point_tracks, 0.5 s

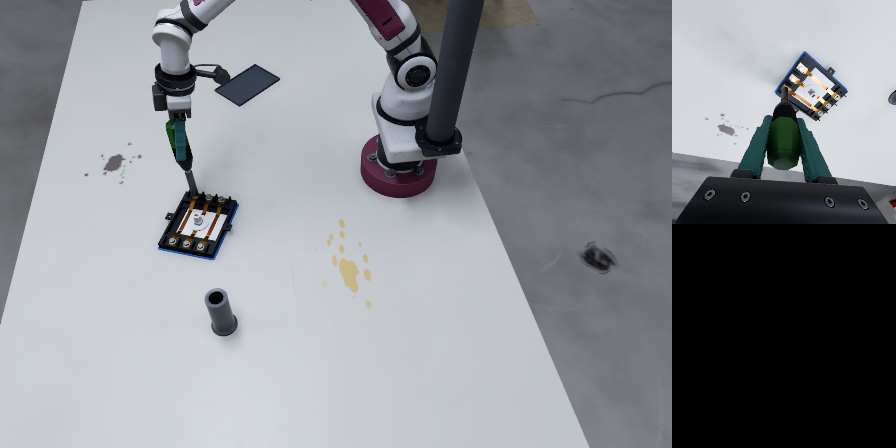R -305 -150 1059, -17 67 72, 32 73 -60, 34. Camera 1661, 1 -62 -78
0: (175.9, 94.3, 0.973)
1: (176.5, 137.3, 1.075)
2: (180.4, 155.1, 1.043)

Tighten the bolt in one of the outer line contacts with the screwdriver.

0: (177.5, 96.1, 0.975)
1: (178.6, 143.9, 1.068)
2: (180.1, 150.6, 1.056)
